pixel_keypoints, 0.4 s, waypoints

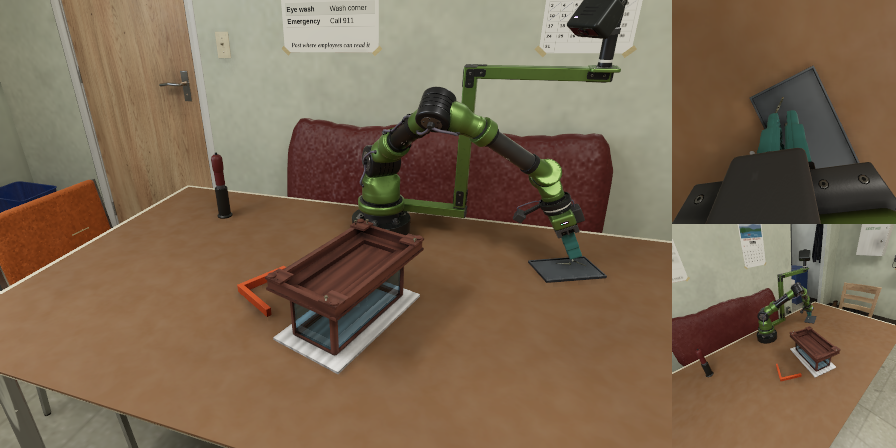R 583 67 1159, 46 83 31, -19 43 -88, 9. Camera 625, -3 -90 -43

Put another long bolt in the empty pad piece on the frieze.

R718492510732548508735557508
